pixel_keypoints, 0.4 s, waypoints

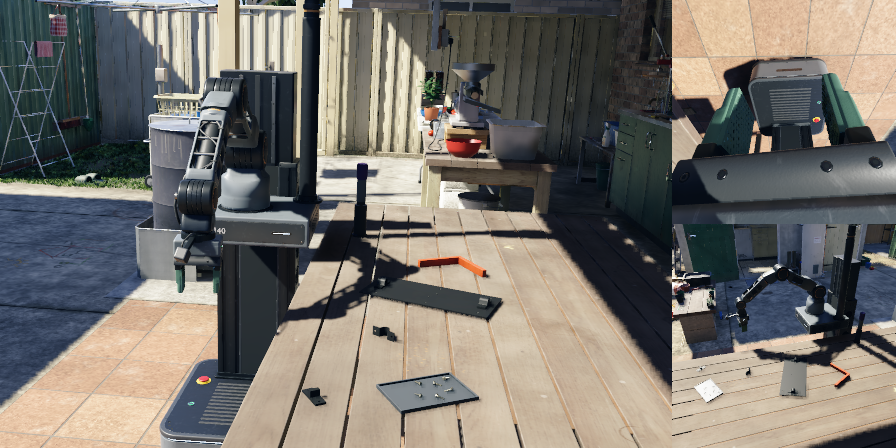R -288 128 1445, -4 97 24, -100 -2 -7, 62. Base. Camera 571, 3 -97 -25

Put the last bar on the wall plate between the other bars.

R362508500382591500343590500 B586500497
